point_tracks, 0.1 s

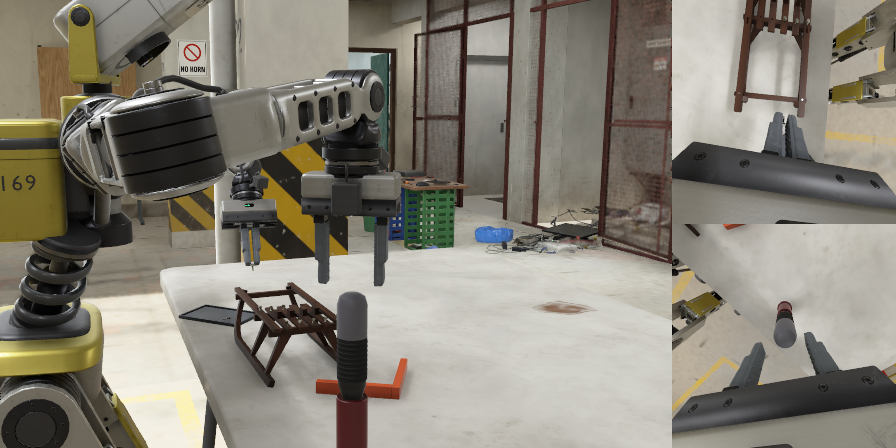R 18 60 862, 0 99 16, 98 3 -19, 56. L -168 70 1447, 12 93 -34, -97 4 -24, 6. Base. Camera 447, 0 -99 -16
0: (350.9, 172.6, 0.843)
1: (319.4, 271.3, 0.869)
2: (381.9, 274.2, 0.855)
10: (246.6, 202.7, 1.488)
11: (244.8, 258.2, 1.444)
12: (257.8, 257.5, 1.450)
base: (0.000, 0.000, 0.000)

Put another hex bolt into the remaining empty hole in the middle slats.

0: (350.9, 172.7, 0.843)
1: (319.4, 271.4, 0.869)
2: (381.9, 274.3, 0.855)
10: (253.4, 198.7, 1.437)
11: (251.9, 258.4, 1.410)
12: (264.0, 257.7, 1.416)
